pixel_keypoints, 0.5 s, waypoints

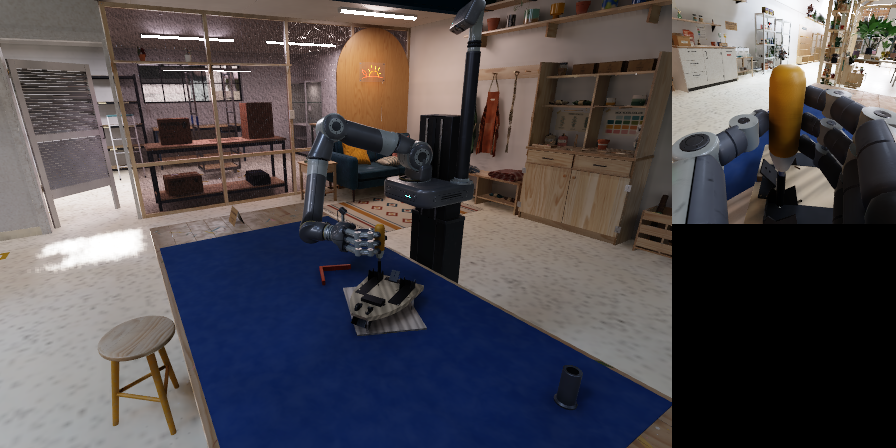R 144 56 1269, 86 12 -49, -50 29 -81, 28, tips 0 -26 175, 30 26 178, 0 26 178, -30 25 177. Base. Camera 690, -2 -94 -33

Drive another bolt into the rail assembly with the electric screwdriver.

R511518500543522496540527505t500523491i500488496m500489497r500488496 B500500500
